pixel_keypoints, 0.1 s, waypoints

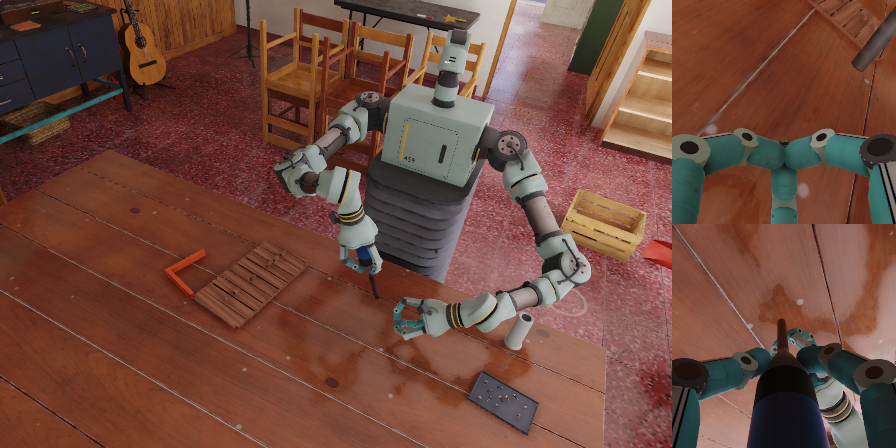R 79 103 1112, 27 78 57, 95 -30 -3, 23, tips 0 -19 145, 17 9 146, -18 9 146. L 155 258 1182, -85 20 49, -23 -97 0, 0, tips 0 8 131, 7 -4 131, -6 -3 130. Base. Camera 997, 8 -77 -64

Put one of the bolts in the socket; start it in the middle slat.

R519505499525562499536557500t498519490i471485480m529485481 L586626520542621516542632510t500499499i498501498m502501499 B500500500
